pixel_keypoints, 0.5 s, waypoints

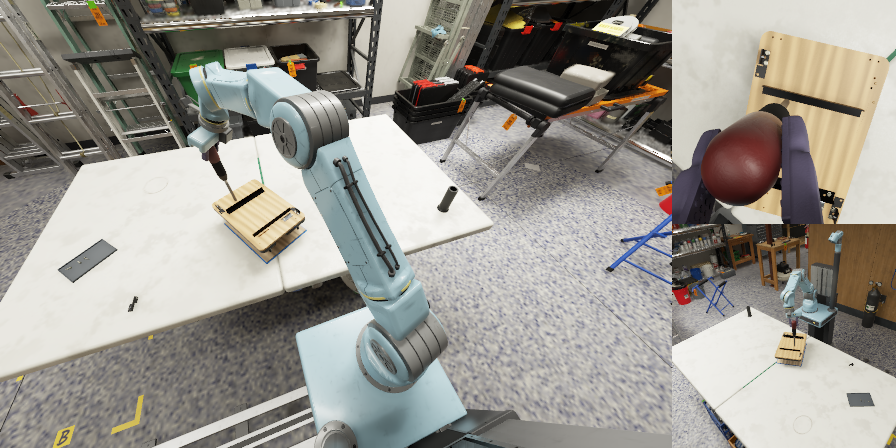R -357 -221 656, -43 46 78, 29 -75 60, 34. Base. Camera 707, 0 -62 -78

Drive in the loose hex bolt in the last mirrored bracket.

R353342509350399507360386499
